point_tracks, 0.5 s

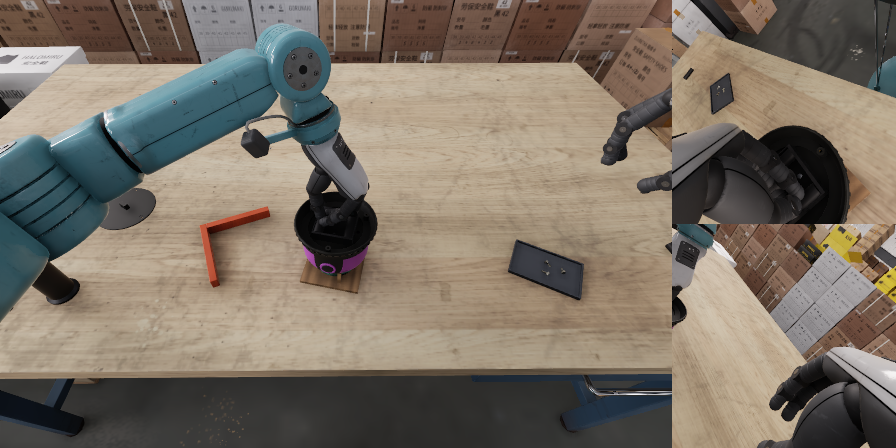R 339 -64 374, -9 49 87, -41 -81 41, 29, tips 15 25 124, 24 69 126, 6 69 125. L -19 -15 504, -33 55 77, -92 -38 -13, 0, tips 16 -44 122, 23 -52 125, 6 -53 123. Base. Head 0 50. Camera 497, 0 -64 -77
0: (762.4, 73.1, 0.270)
1: (650.9, 183.0, 0.363)
2: (616.7, 150.8, 0.384)
3: (0.015, 0.025, 0.124)
4: (0.024, 0.069, 0.126)
5: (0.006, 0.069, 0.125)
10: (351.4, 158.5, 0.412)
11: (316.3, 210.7, 0.503)
12: (328.3, 215.7, 0.506)
13: (0.016, -0.044, 0.122)
14: (0.023, -0.052, 0.125)
15: (0.006, -0.053, 0.123)
base: (0.000, 0.000, 0.000)
head: (0.001, 0.871)

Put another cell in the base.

0: (762.0, 73.1, 0.270)
1: (650.7, 182.9, 0.364)
2: (616.6, 150.8, 0.384)
4: (0.024, 0.068, 0.126)
10: (351.9, 147.8, 0.401)
11: (315.8, 203.2, 0.491)
12: (328.2, 208.3, 0.494)
13: (0.016, -0.037, 0.124)
14: (0.024, -0.057, 0.125)
15: (0.006, -0.058, 0.125)
